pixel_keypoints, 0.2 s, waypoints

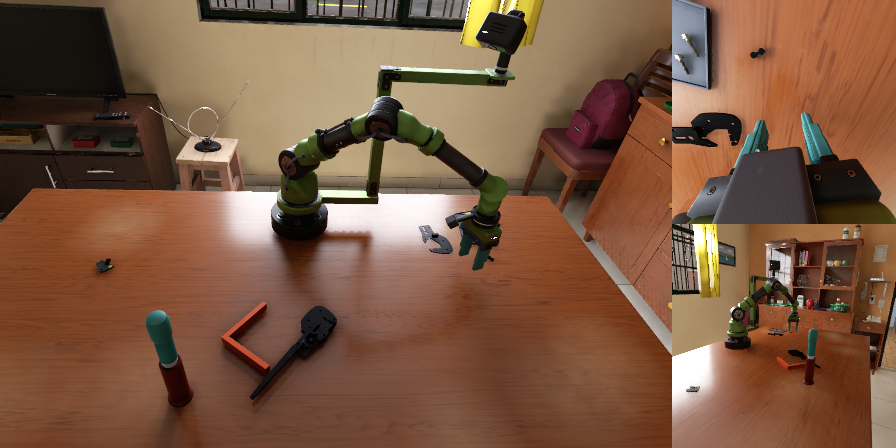R 360 91 1141, -5 79 61, 39 58 -72, 49. Camera 797, 5 -79 -61

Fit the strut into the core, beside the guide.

R656489520635530517653553520
